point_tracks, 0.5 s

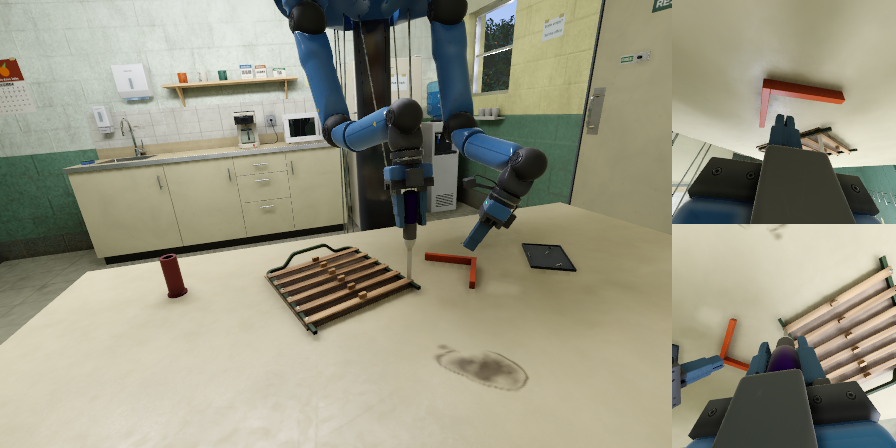R 166 -7 705, 10 98 15, -98 12 -13, 39. L 339 50 801, -41 83 39, -36 24 -90, 2. Base. Camera 412, -8 -94 -33
0: (406.5, 165.2, 0.687)
1: (422.5, 218.4, 0.709)
2: (397.2, 221.5, 0.702)
10: (498.6, 202.5, 0.755)
11: (469.6, 244.4, 0.792)
12: (469.4, 241.8, 0.811)
base: (0.000, 0.000, 0.000)

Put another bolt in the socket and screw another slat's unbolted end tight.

0: (406.2, 167.4, 0.689)
1: (420.3, 220.7, 0.710)
2: (399.1, 223.3, 0.703)
10: (488.6, 205.7, 0.758)
11: (461.0, 248.2, 0.786)
12: (458.4, 245.1, 0.805)
